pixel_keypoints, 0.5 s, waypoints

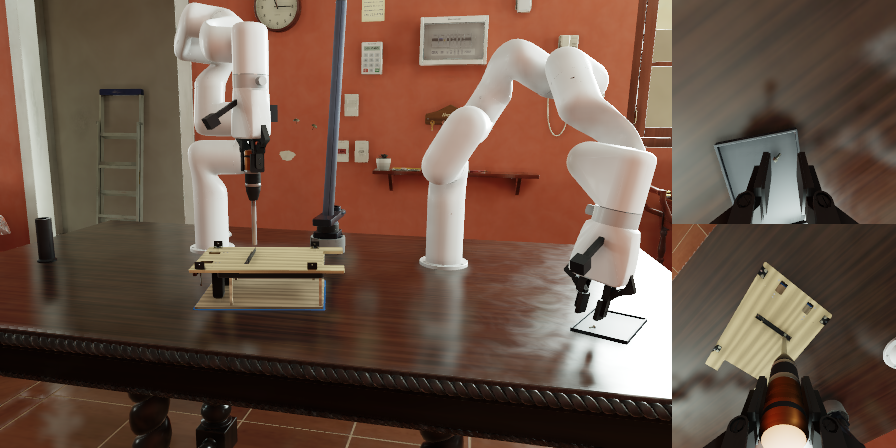R -180 -137 1193, -1 98 18, -59 -15 79, 34. L 467 144 1008, -16 96 22, -64 -27 72, 26. Camera 386, 1 -98 -19

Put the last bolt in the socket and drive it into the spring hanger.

R415318500421404503411403496 L775525499745611505758625494
